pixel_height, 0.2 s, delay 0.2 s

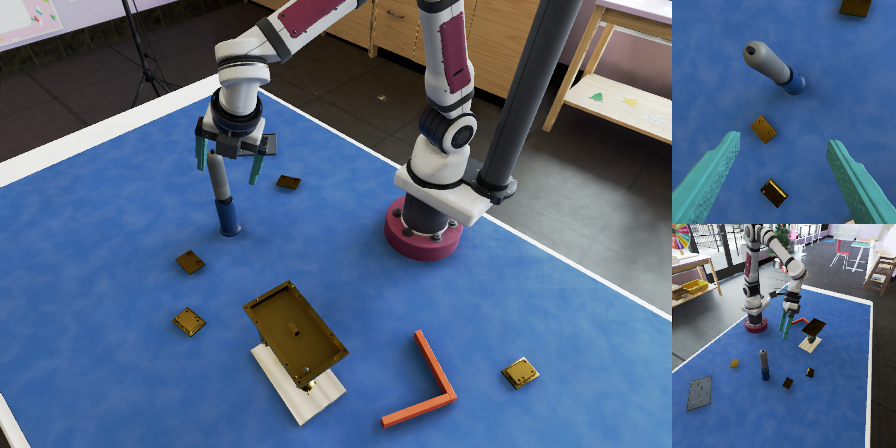R -173 468 565, -27 92 29, 95 30 -5, 76. Camera 724, 2 73 69, 100 -2 0

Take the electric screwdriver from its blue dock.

R213145254470535483500
